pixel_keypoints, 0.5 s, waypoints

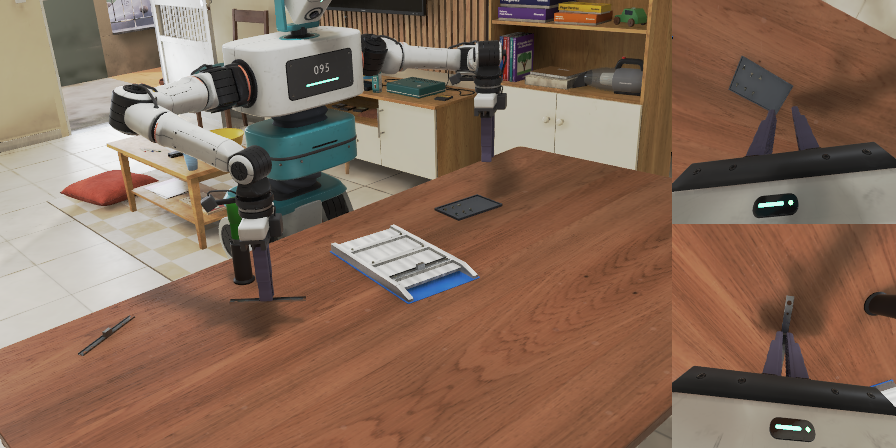R -134 133 1413, 8 92 38, 6 -39 92, 7. L 391 -178 1885, 8 92 38, 34 -39 86, 30. Base. Camera 722, -7 -92 -39

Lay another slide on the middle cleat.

R501461573507544574504538568 L650328500 B500500500
